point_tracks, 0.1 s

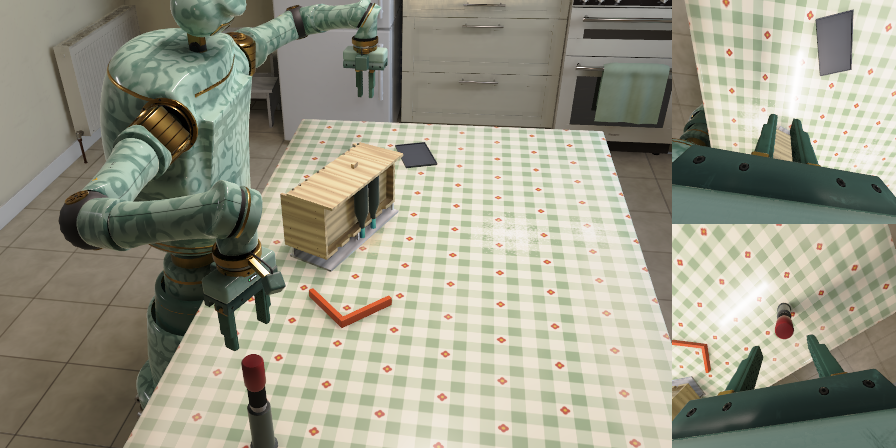R -135 159 1053, 4 84 54, -57 46 -68, 62. L 81 -358 1879, 4 84 53, 96 12 -26, 20. Base. Camera 1723, -4 -84 -54
0: (238.0, 263.6, 0.988)
1: (264.1, 312.3, 1.081)
2: (228.5, 342.6, 1.026)
10: (364.2, 48.3, 1.815)
11: (371.9, 92.0, 1.874)
12: (357.8, 90.9, 1.884)
base: (0.000, 0.000, 0.000)

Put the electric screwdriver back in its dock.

done
